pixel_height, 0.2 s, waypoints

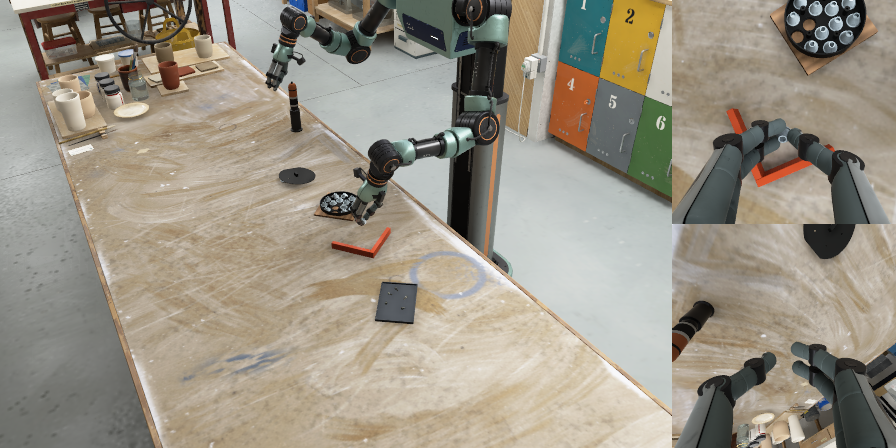R -265 853 2115, -37 93 -8, -36 -22 -91, 16, tips 0 -17 146, 12 16 147, -12 16 147. L 18 1030 1521, -26 94 21, 80 9 60, 4, tips 0 12 145, 12 -6 146, -12 -11 147. Base. Camera 1108, -3 57 82, 100 6 0

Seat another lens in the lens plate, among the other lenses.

R274083256500500500501t500500500i500500500m500500500 L363216078500500500496t500497499i500500500m500504499 B500498500
